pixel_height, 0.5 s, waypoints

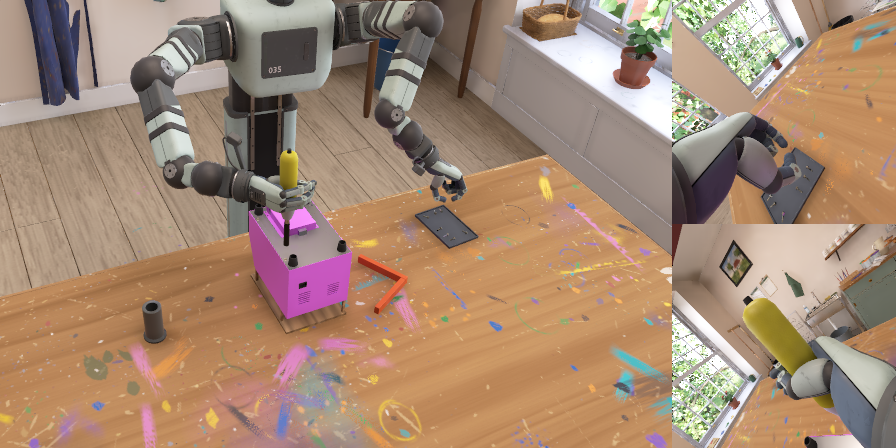R 9 851 1163, 94 -3 35, 35 0 -94, 0, tips 11 45 98, 18 41 104, 3 37 103, -9 36 101. L 344 1077 1434, 11 97 -22, -98 7 -18, 4, tips 14 -28 91, 15 -51 92, 5 -36 63, -9 -34 55. Base. Camera 1218, 4 63 78, 100 -7 0

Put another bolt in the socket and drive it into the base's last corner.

R310183368500500501501t507519488i498481490m502495497r500499500 L466220041526466505500t500500500i500500499m500500500r500500500 B500500500
